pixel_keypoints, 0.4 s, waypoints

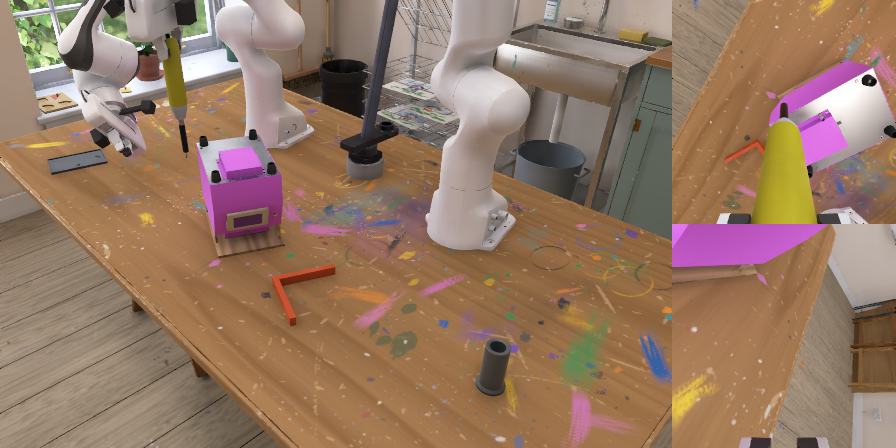R -487 -171 1321, 46 81 -37, -23 -30 -93, 13. L -299 -316 1035, 1 85 53, 21 -52 83, 34. Camera 735, 0 -84 -54

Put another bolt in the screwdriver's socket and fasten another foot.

R262319536276389554279380559 L355146490367249478362254504
